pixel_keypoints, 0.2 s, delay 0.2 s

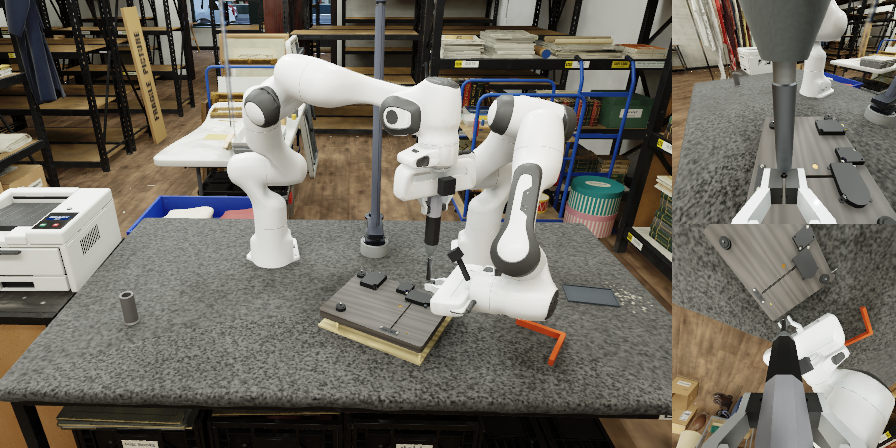R 228 -40 1149, 2 92 40, 92 -18 35, 32. L 238 151 1235, -84 -9 54, 53 -37 76, 2. Camera 879, 0 -90 -44

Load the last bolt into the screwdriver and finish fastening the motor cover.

R600396499589474501604469498 L642600499597584501592592497
